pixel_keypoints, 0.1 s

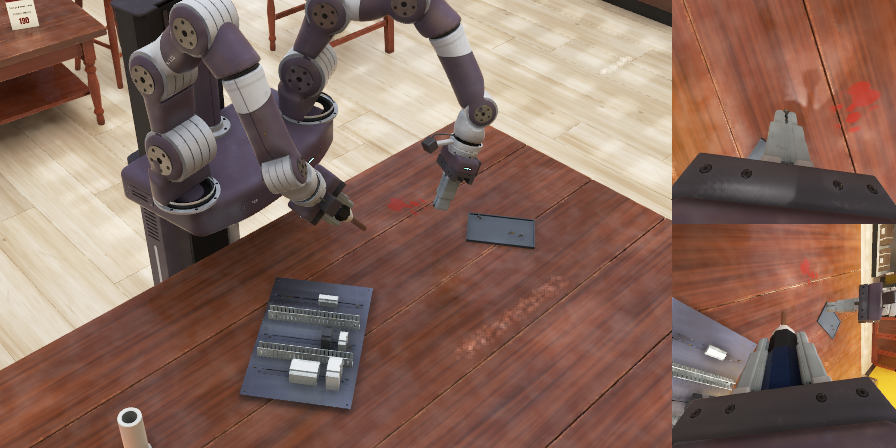R 5 -26 1627, 41 28 87, 60 -80 -3, 32. L 227 -45 1835, -29 86 43, -24 -50 83, 2. Base. Camera 1218, 1 -77 -64

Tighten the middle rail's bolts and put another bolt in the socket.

R483442517512470514518458513 L618389501595462497599466501
